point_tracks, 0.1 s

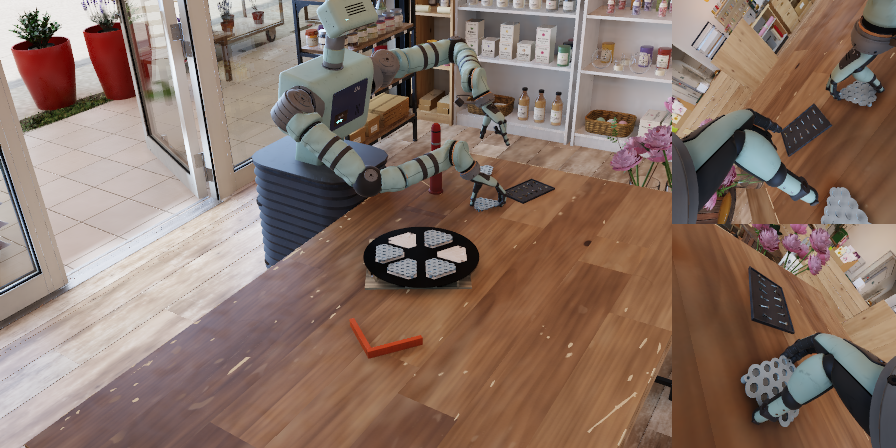R 468 -66 2127, 9 87 48, 99 -3 -14, 71, tips 12 -7 104, 18 76 105, 3 79 105. L 511 -272 2214, 7 88 48, -69 -31 66, 61, tips 13 11 103, 13 -89 104, 5 -36 62. Base. Camera 1007, -7 -87 -48
0: (486.9, 166.3, 2.070)
1: (471.3, 202.1, 2.133)
2: (501.5, 201.2, 2.121)
3: (0.012, -0.007, 0.104)
4: (0.018, 0.076, 0.105)
5: (0.003, 0.079, 0.105)
10: (495.4, 102.8, 2.157)
11: (483.4, 135.7, 2.241)
12: (504.4, 141.4, 2.188)
13: (0.013, 0.011, 0.103)
14: (0.013, -0.089, 0.104)
15: (0.005, -0.036, 0.062)
base: (0.000, 0.000, 0.000)

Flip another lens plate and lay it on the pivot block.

0: (487.2, 166.6, 2.069)
1: (474.0, 202.4, 2.132)
2: (499.2, 201.6, 2.122)
3: (0.013, -0.002, 0.105)
4: (0.017, 0.074, 0.105)
5: (0.003, 0.077, 0.105)
10: (495.5, 102.8, 2.157)
11: (483.5, 135.8, 2.241)
12: (504.5, 141.5, 2.188)
13: (0.013, 0.011, 0.104)
14: (0.013, -0.088, 0.104)
